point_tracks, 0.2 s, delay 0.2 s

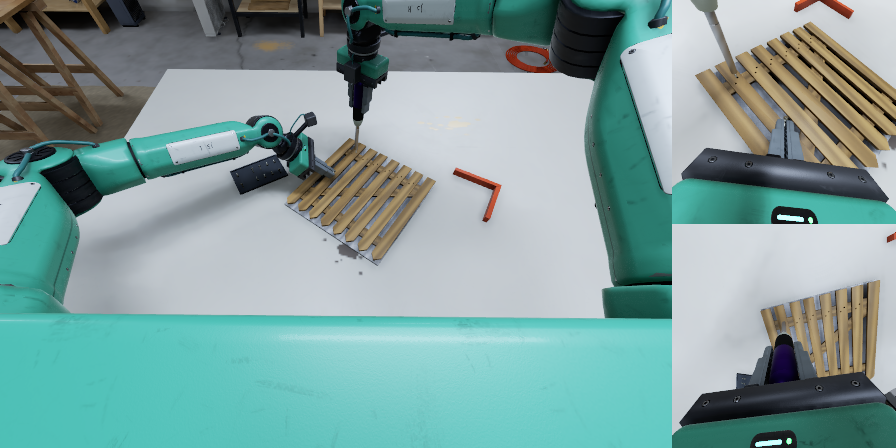R 59 -303 670, 1 51 86, 76 55 -34, 30. L -19 -144 737, 70 32 64, 8 85 -52, 2. Base. Camera 601, 0 -52 -86
0: (361.7, 53.0, 0.567)
1: (350.5, 99.6, 0.678)
2: (366.0, 107.4, 0.661)
10: (293.6, 150.1, 0.661)
11: (328.4, 174.3, 0.731)
12: (327.8, 168.4, 0.742)
base: (0.000, 0.000, 0.000)

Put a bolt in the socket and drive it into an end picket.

0: (362.7, 53.6, 0.566)
1: (355.5, 102.5, 0.672)
2: (361.8, 105.7, 0.665)
10: (293.5, 150.1, 0.660)
11: (328.3, 174.1, 0.732)
12: (327.8, 168.7, 0.742)
